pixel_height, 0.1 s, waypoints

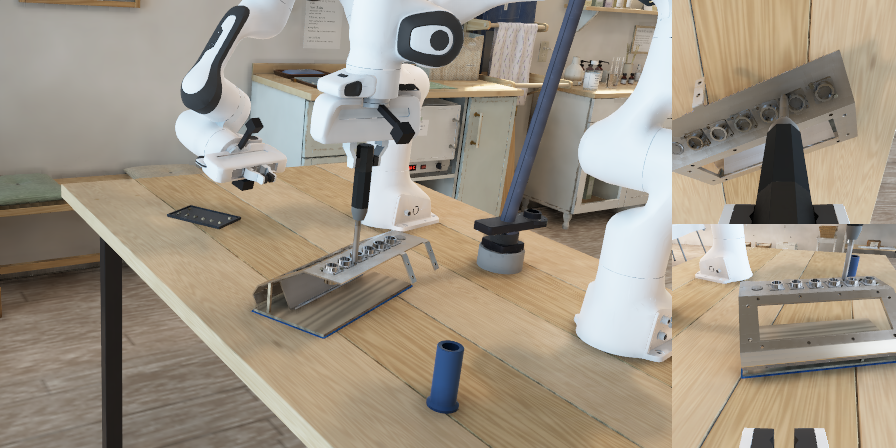R -114 436 1610, 73 22 -65, -67 0 -75, 10. L 72 298 1269, 0 100 1, -84 0 -55, 28. Camera 595, 3 31 95, 100 -8 0

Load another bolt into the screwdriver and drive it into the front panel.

R265177159500500500500 L363163290499500501472
